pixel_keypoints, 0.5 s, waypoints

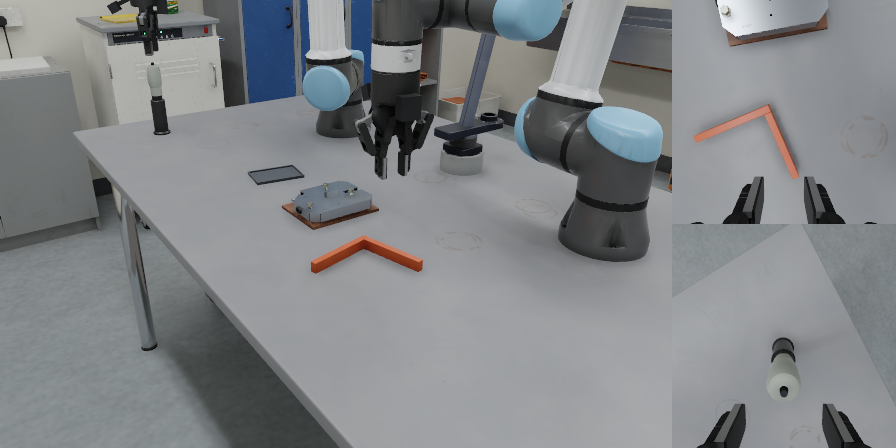R -498 -481 1585, 0 90 44, -6 -44 89, 59. L 92 -100 954, 1 90 43, 92 -18 36, 31. Camera 498, -1 -90 -44

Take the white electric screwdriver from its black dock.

R310183509313255511319249506 L558297500570403501540410499
